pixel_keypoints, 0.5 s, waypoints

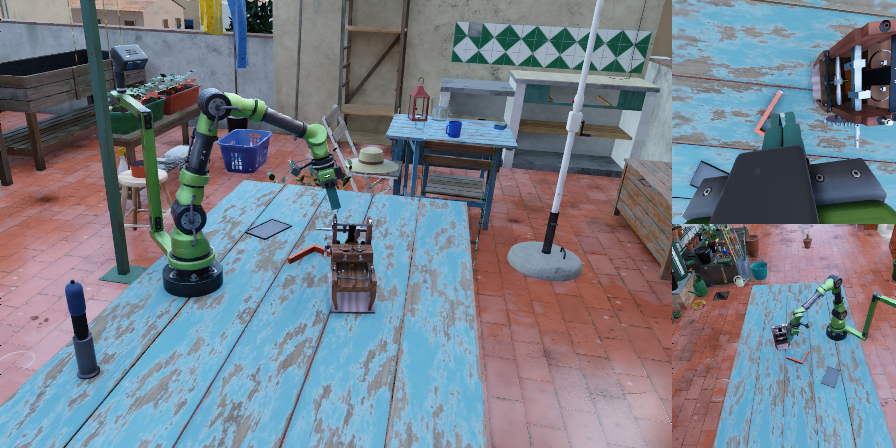R -2 -60 1659, 26 89 37, 10 35 -93, 6. Camera 811, 4 -92 -40

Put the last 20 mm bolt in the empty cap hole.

R500419438522466438522470443
